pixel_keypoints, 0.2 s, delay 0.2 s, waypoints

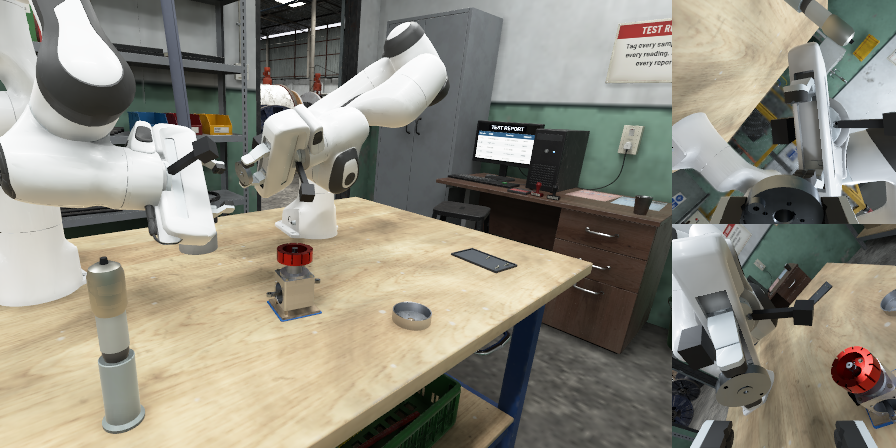R -192 -62 662, 74 1 68, 29 89 -34, 62. L -159 -95 711, -74 45 -51, 26 -51 -82, 44. Camera 389, 5 -96 -28

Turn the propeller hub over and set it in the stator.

R341449573401412555416468561 L487421548443418544433443523
